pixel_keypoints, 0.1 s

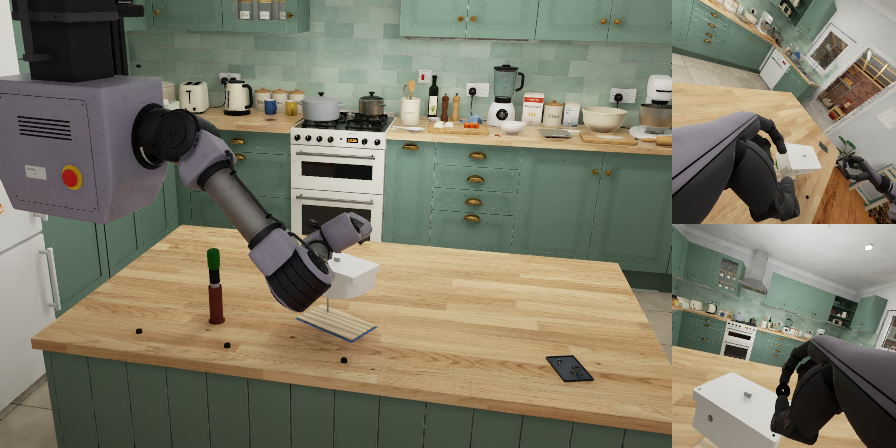R 20 46 1655, -15 55 82, 47 -69 55, 7, tips 16 30 109, 22 59 110, 5 44 68, -11 41 61, -27 38 55. L -350 -155 1853, 58 57 -58, -70 -2 -71, 18, tips 15 -24 108, 23 -69 110, 5 -44 74, -11 -40 66, -27 -37 59. Base. Camera 901, 1 -94 -33

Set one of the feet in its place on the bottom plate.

R507468498495506503499498500t501502499i500497498m500500500r500500500l500500500 L367392498382418497391420493t500500500i500500500m500500500r500500500l500500500
